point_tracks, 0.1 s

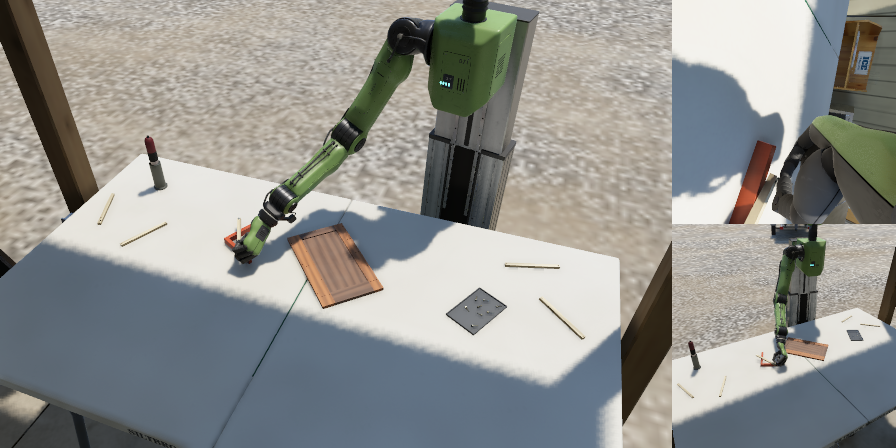R -303 88 1694, -81 36 46, -1 78 -62, 0, tips 18 40 107, 19 52 108, 6 43 69, -10 41 60. Base. Camera 1197, -1 -76 -65
0: (264.1, 238.2, 1.639)
1: (234.5, 249.4, 1.701)
2: (233.7, 254.9, 1.688)
3: (0.018, 0.040, 0.107)
4: (0.019, 0.052, 0.108)
5: (0.006, 0.043, 0.069)
6: (-0.010, 0.041, 0.060)
base: (0.000, 0.000, 0.000)

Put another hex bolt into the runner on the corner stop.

0: (263.9, 237.5, 1.637)
1: (234.4, 248.8, 1.699)
2: (233.6, 254.3, 1.687)
3: (0.019, 0.042, 0.105)
4: (0.020, 0.049, 0.107)
6: (-0.010, 0.041, 0.061)
